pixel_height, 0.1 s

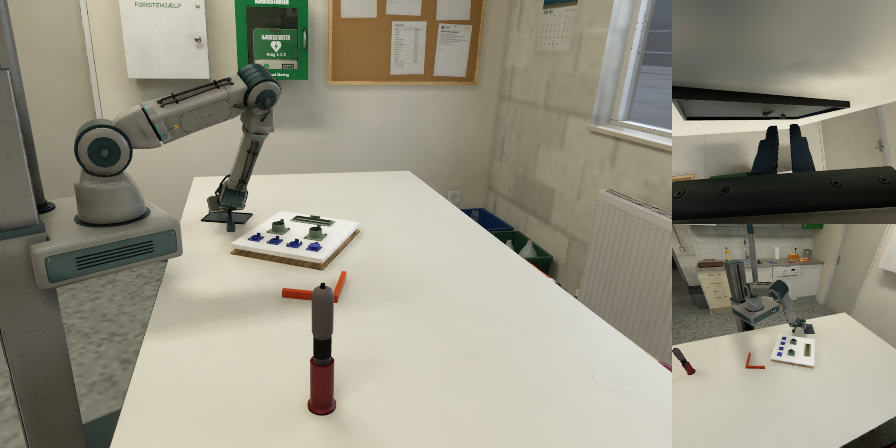R -372 537 1592, -35 49 80, -91 0 -41, 12. Base. Camera 569, 1 34 94, 100 -2 0

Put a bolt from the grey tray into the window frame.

R220209024500500500500
